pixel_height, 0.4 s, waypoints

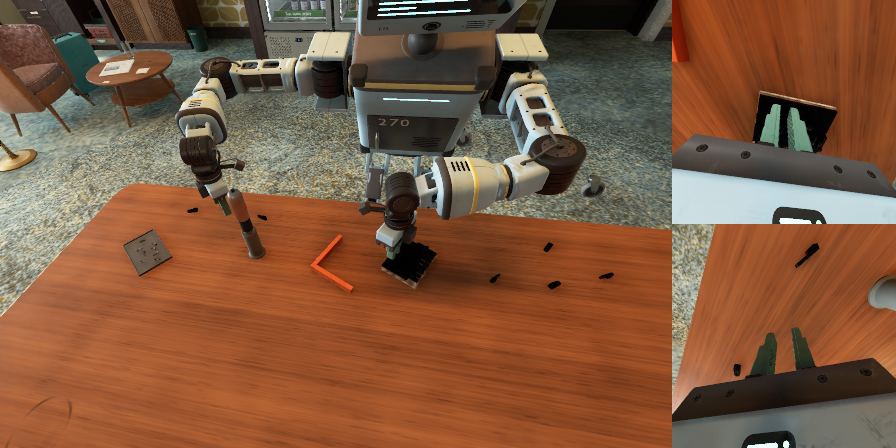R -369 656 668, 1 100 0, 57 -1 -82, 22. L 116 674 499, 0 100 0, 62 0 79, 12. Base. Camera 717, -4 74 67, 100 5 0

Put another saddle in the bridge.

R178202053500553500500 L392251043500500500497 B500500500
